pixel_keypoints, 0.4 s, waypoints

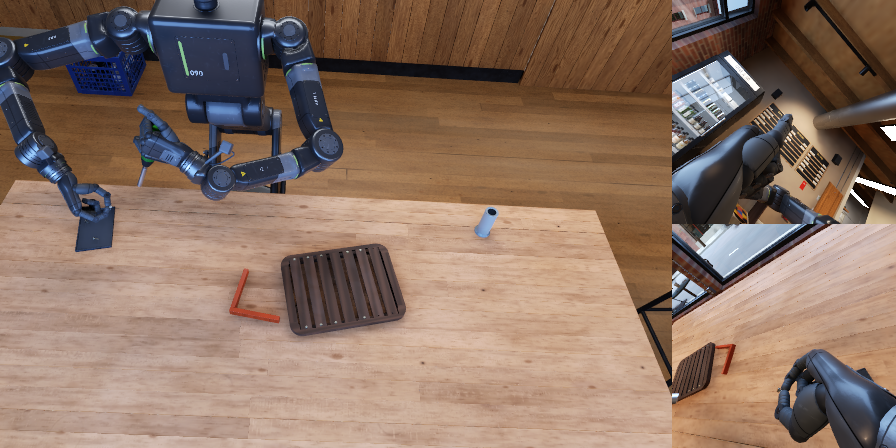R -588 -44 1219, 86 20 48, -15 98 -15, 0, tips 18 41 106, 19 54 107, 7 45 62, -10 43 56, -22 41 51. L -426 -253 1045, -48 -84 26, 64 -13 76, 0, tips 65 -95 79, 22 -33 66, 5 -30 63, -11 -27 58, -27 -39 72. Base. Camera 1881, 6 -61 -79

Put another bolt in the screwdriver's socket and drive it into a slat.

R235477482286463487288473485t500505497i501495497m500500501r500500500l501499500 L332395499316332500307331500t499499500i500497495m500496495r500497496l500500498 B500500500
